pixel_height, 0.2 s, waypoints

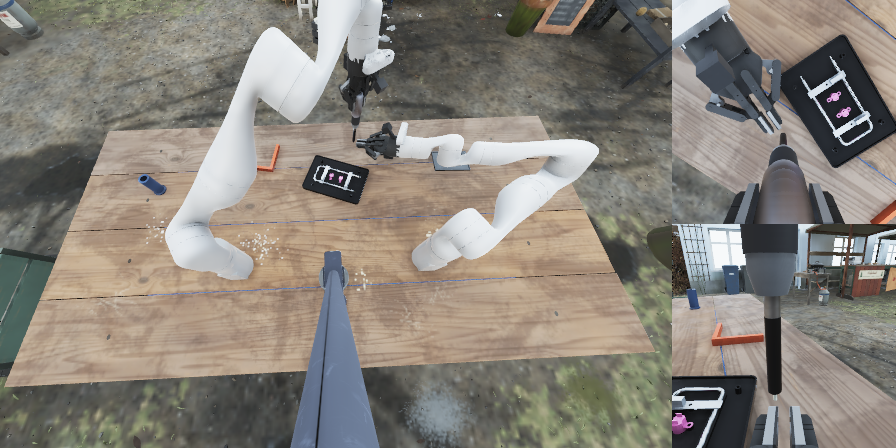R 105 697 606, -91 26 33, 34 0 94, 8. L 67 514 612, 0 100 -1, -79 0 -62, 34. Camera 800, 0 93 36, 100 0 0

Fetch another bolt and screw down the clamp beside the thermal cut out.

R372143107497500496501 L355109278500484500466
